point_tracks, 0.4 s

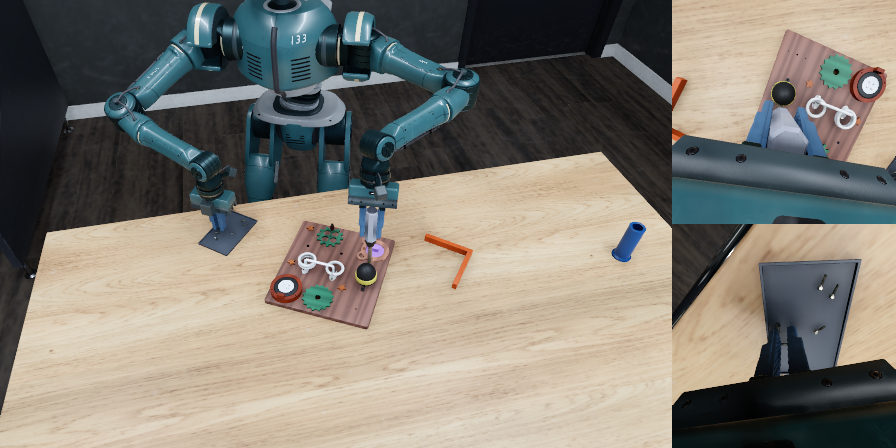R -325 3 1430, 0 70 71, 96 20 -20, 10. L 81 18 1206, -4 90 43, -99 -10 12, 28. Base. Camera 1044, -1 -70 -72
0: (210.7, 191.8, 1.345)
1: (213.2, 222.9, 1.433)
2: (223.1, 225.0, 1.427)
10: (373.4, 182.7, 1.154)
11: (359.5, 229.4, 1.209)
12: (379.8, 231.5, 1.203)
base: (0.000, 0.000, 0.000)

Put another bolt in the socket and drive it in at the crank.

0: (208.7, 184.4, 1.325)
1: (211.4, 216.4, 1.413)
2: (221.4, 218.6, 1.407)
10: (373.4, 182.9, 1.154)
11: (365.3, 230.1, 1.208)
12: (373.9, 231.0, 1.206)
